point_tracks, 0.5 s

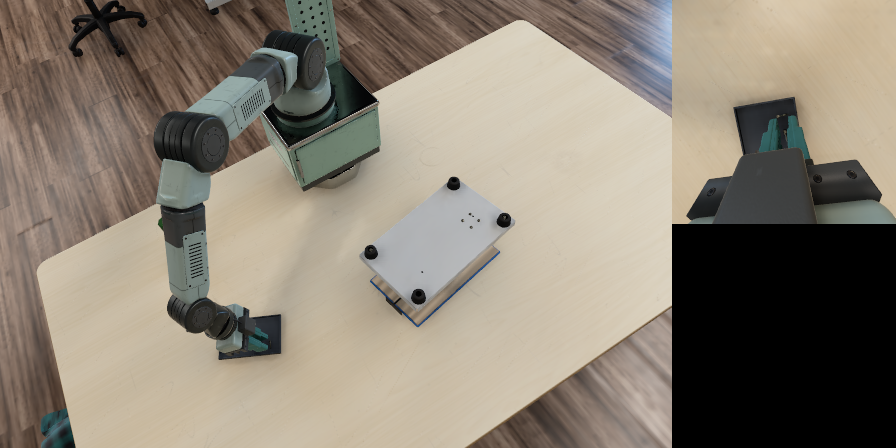R -174 271 1121, 48 46 75, 7 83 -56, 14. Camera 1084, -13 -54 -83
0: (225.2, 325.1, 1.032)
1: (259.3, 334.1, 1.131)
2: (259.0, 348.4, 1.112)

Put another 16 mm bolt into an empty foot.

0: (226.7, 326.2, 1.041)
1: (260.3, 335.0, 1.140)
2: (260.1, 349.2, 1.121)
